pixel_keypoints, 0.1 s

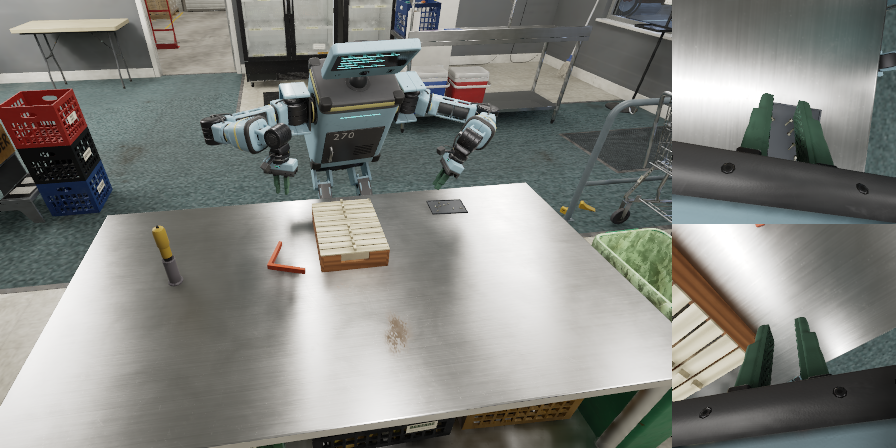R -193 -122 1407, -1 81 59, -97 -15 19, 22. L 398 -155 1535, -45 74 51, -3 -58 81, 21. Base. Camera 1681, 0 -80 -60

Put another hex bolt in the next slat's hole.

R443403500 L624401501611437505614445506 B500500500
